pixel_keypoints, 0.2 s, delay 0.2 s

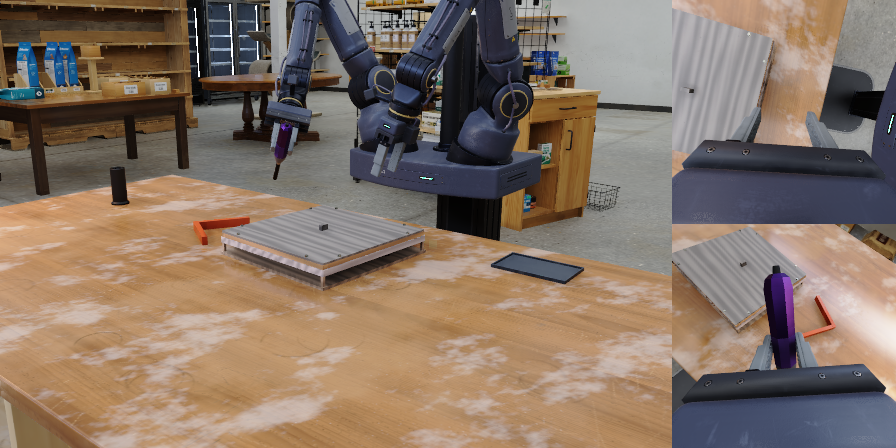R -132 -186 1595, -12 84 -52, -97 -21 -11, 31. L 110 -126 1475, -27 87 41, 55 -21 81, 64. Base. Camera 431, 0 -96 -27

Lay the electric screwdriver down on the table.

R449341494446408514438405515 L564341500 B500500500
